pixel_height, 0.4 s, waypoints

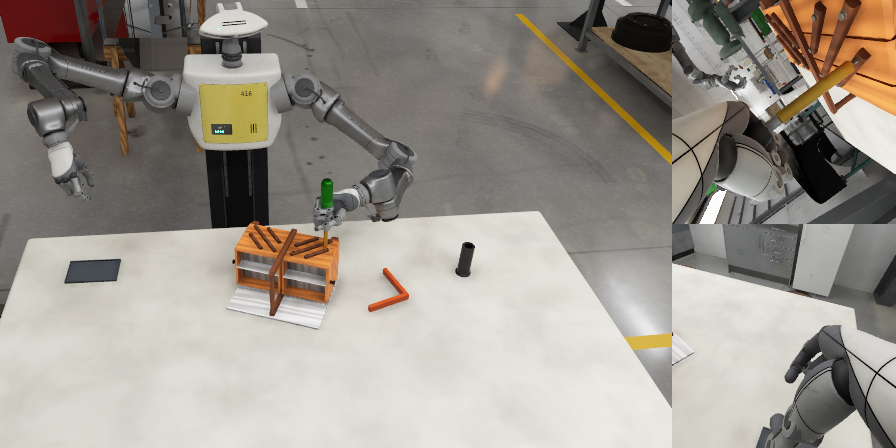R -621 1038 1478, 40 91 14, 11 10 -99, 24, tips 15 23 122, 17 79 123, 7 47 80, -11 44 71. L 9 1055 1366, -31 8 -95, 94 -11 -32, 0, tips 23 -65 115, 22 -42 71, 6 -40 72, -10 -39 64. Base. Camera 1333, 3 60 80, 100 -5 0

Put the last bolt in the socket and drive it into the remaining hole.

R090191295500501500500t501500500m500500500r500500500 L320230277500500500500t502494495i500493489m500490492r499492494 B500500500
